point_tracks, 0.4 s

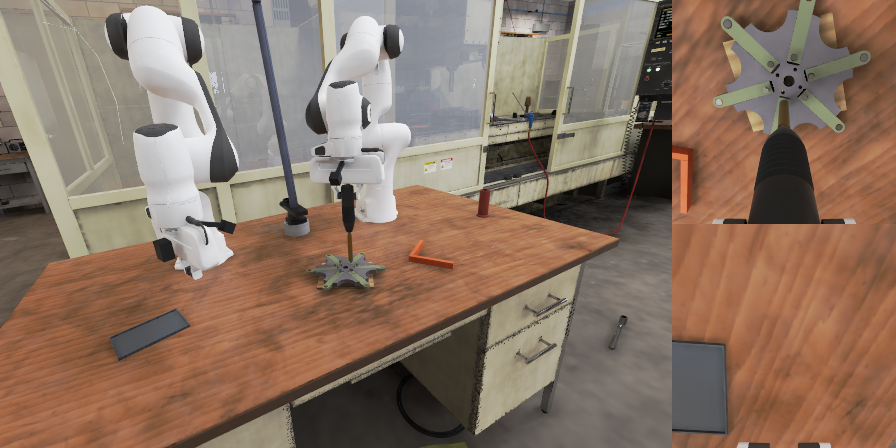R -295 95 657, 7 93 35, 74 19 -65, 13. L 32 -81 879, 6 94 35, -95 -6 31, 35. Camera 473, -6 -93 -35
0: (177.7, 214.4, 0.615)
1: (188.1, 267.1, 0.668)
2: (195.4, 271.7, 0.647)
10: (344.4, 149.4, 0.837)
11: (337.0, 193.5, 0.887)
12: (356.3, 194.0, 0.870)

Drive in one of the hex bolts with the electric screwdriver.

10: (344.5, 151.0, 0.838)
11: (338.7, 194.9, 0.887)
12: (354.7, 195.4, 0.873)
